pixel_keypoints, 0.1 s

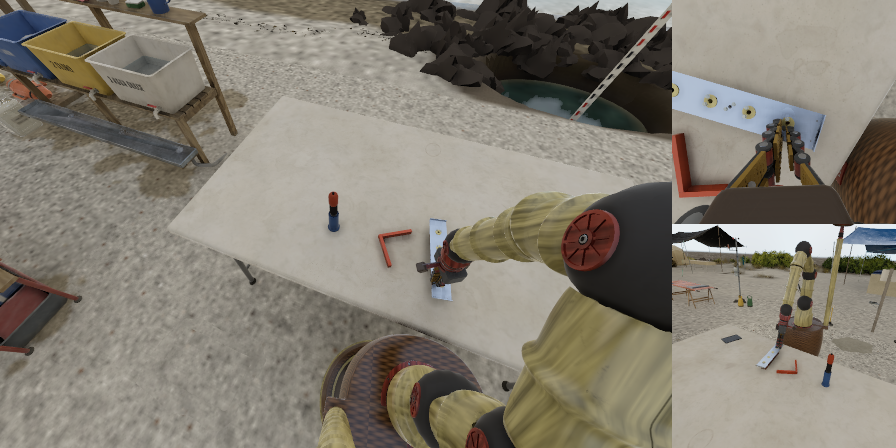R 335 185 827, 15 48 86, 15 85 -50, 6. Base. Camera 869, 0 -53 -85

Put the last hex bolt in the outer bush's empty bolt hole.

R609565501599575505603592496
